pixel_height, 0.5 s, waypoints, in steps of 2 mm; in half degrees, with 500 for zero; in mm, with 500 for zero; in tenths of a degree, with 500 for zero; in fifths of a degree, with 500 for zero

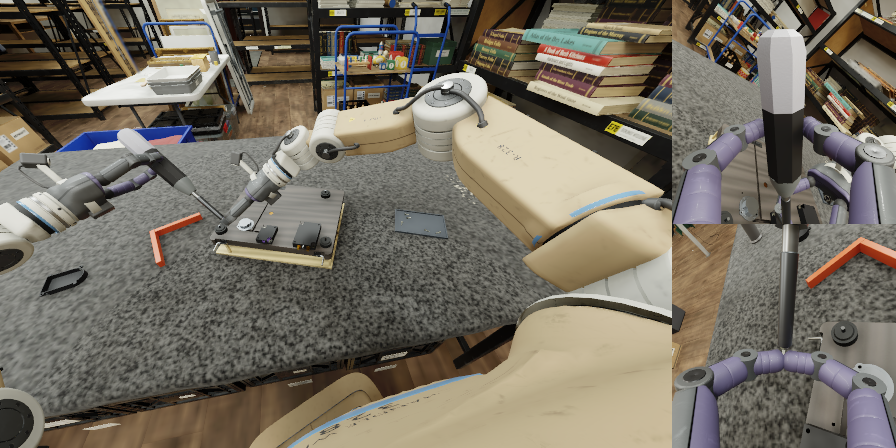R -244 356 348, -74 56 -37, -10 45 89, 0, tips 0 -7 130, 0 6 131. L -356 235 392, 46 2 89, 62 -73 -30, 25, tips 0 21 145, 0 -21 146. Base. Head -29 46. Camera 1245, 0 72 70, 100 0 0

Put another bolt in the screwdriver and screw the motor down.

R225221445507507497500t500503498i500496498 L153163505500500500485t500471487i500544473
